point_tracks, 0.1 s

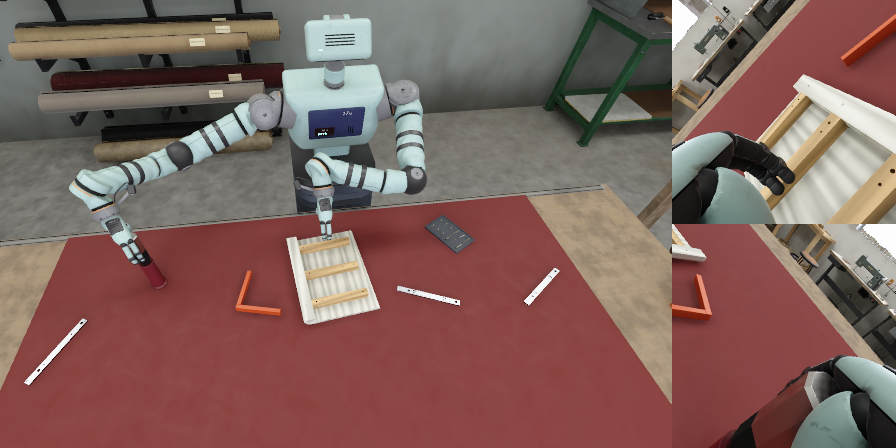R -551 73 1011, 7 62 78, 49 66 -57, 58, tips 13 4 105, 17 75 106, 3 75 105. L -38 21 1163, 0 68 73, -23 -71 66, 45, tips 13 -11 104, 20 -68 105, 5 -68 105. Base. Camera 981, 1 -66 -75
0: (112.9, 222.4, 0.918)
1: (134.1, 239.8, 1.033)
2: (139.2, 259.4, 0.989)
3: (0.013, 0.004, 0.105)
4: (0.017, 0.075, 0.106)
5: (0.003, 0.075, 0.105)
10: (322.3, 202.4, 1.075)
11: (321.1, 222.4, 1.185)
12: (325.3, 237.1, 1.142)
13: (0.013, -0.011, 0.104)
14: (0.020, -0.068, 0.105)
15: (0.005, -0.068, 0.105)
base: (0.000, 0.000, 0.000)

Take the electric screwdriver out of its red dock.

0: (113.3, 222.7, 0.919)
1: (134.5, 240.2, 1.034)
2: (139.6, 259.7, 0.990)
5: (0.003, 0.074, 0.105)
10: (322.3, 202.4, 1.075)
11: (321.1, 222.4, 1.184)
12: (325.3, 237.0, 1.142)
